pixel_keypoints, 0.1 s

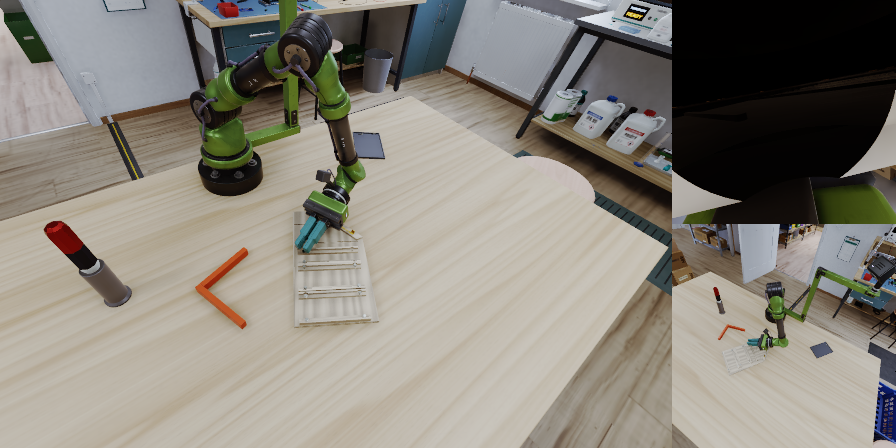R -72 45 683, -50 80 -33, 86 42 -29, 11. Camera 584, 8 -66 -74

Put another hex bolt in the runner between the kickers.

R494463493459518495474531490
